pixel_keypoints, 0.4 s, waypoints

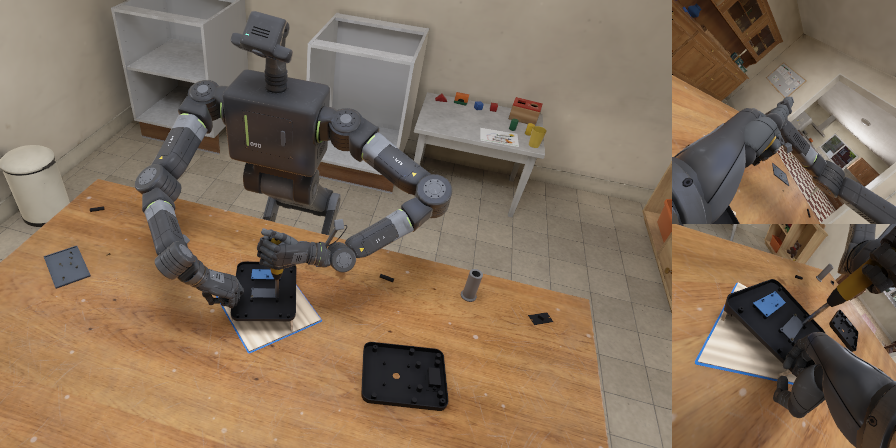R -300 214 1368, -7 76 64, 97 -11 24, 4, tips 17 33 107, 18 61 108, 7 43 74, -10 40 66, -21 39 60. L -197 25 1289, -85 -46 27, 46 -38 81, 0, tips 66 -95 80, 21 -41 77, 5 -38 75, -11 -39 75, -29 -45 74. Base. Camera 1126, 7 -76 -65

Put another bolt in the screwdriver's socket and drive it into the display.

R385570500384617500393615500i500499500m500500500r500500500l500500500 L461550502424514502420519502t499499501i500500495m500500494r500500495l500501498 B500500500
